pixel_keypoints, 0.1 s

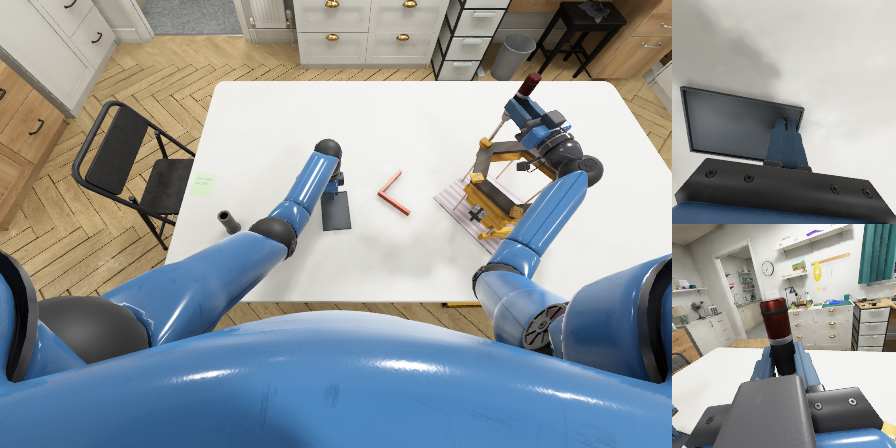R 459 -303 684, -35 -85 39, 94 -32 15, 30. L -21 -99 949, 0 44 90, -9 -89 44, 2. Base. Head 0 64. Camera 826, 0 -44 -90

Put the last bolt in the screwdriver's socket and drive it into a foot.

R710372503676322507682319500 L492425498493454496493458501 B500500500 E501500
